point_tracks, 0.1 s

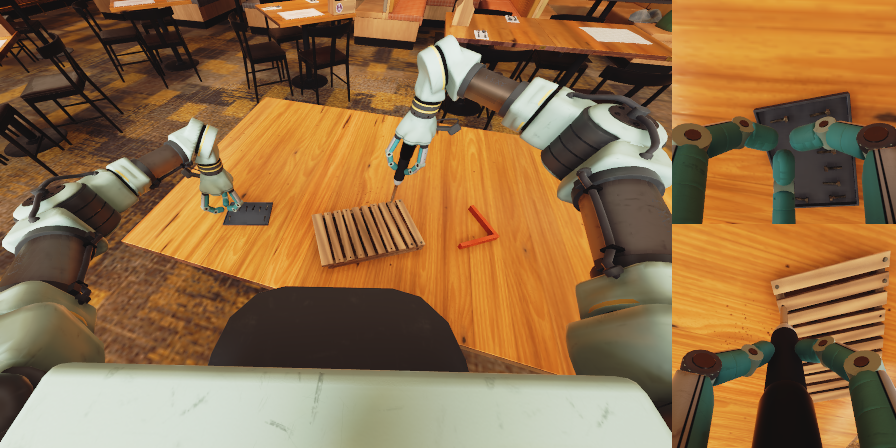R 186 -161 619, -5 59 81, -52 68 -53, 22, tips 0 -17 146, 17 9 146, -18 10 147. L -351 -48 718, -10 66 74, -28 -73 62, 12, tips 0 14 132, 12 -7 133, -12 -7 132. Base. Camera 599, 0 -58 -81
0: (417.3, 123.7, 0.523)
1: (404.9, 160.7, 0.631)
2: (399.5, 169.0, 0.608)
3: (0.000, -0.017, 0.146)
4: (0.017, 0.009, 0.146)
5: (-0.018, 0.010, 0.147)
10: (214.1, 177.4, 0.629)
11: (225.6, 204.6, 0.728)
12: (225.4, 211.4, 0.708)
13: (0.000, 0.014, 0.132)
14: (0.012, -0.007, 0.133)
15: (-0.012, -0.007, 0.132)
base: (0.000, 0.000, 0.000)

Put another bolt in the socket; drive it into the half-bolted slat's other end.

0: (416.8, 124.7, 0.524)
1: (403.6, 162.9, 0.628)
2: (400.1, 168.2, 0.614)
3: (0.000, 0.000, 0.136)
4: (-0.010, -0.003, 0.129)
5: (0.010, -0.003, 0.128)
10: (214.2, 177.4, 0.629)
11: (225.6, 204.5, 0.728)
12: (225.4, 211.4, 0.708)
